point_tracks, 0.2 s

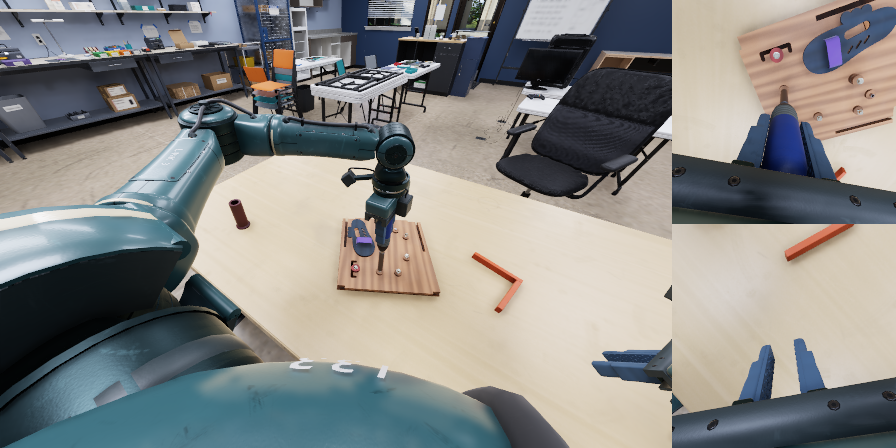R 446 226 363, -15 47 87, 90 -29 31, 24. L 112 20 519, 7 73 68, 57 -59 57, 32. Base. Head 35 43. Camera 549, 0 -73 -68
0: (736.0, 369.6, 0.259)
1: (602.9, 369.4, 0.356)
2: (617.0, 356.3, 0.370)
10: (388.2, 188.7, 0.438)
11: (388.3, 225.1, 0.534)
12: (378.3, 238.9, 0.505)
base: (0.000, 0.000, 0.000)
head: (0.612, 0.750)

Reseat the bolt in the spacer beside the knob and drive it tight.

0: (736.6, 369.9, 0.258)
1: (603.1, 369.5, 0.355)
2: (617.2, 356.4, 0.369)
10: (388.8, 187.3, 0.435)
11: (385.3, 228.2, 0.523)
12: (381.4, 233.5, 0.511)
head: (0.610, 0.750)
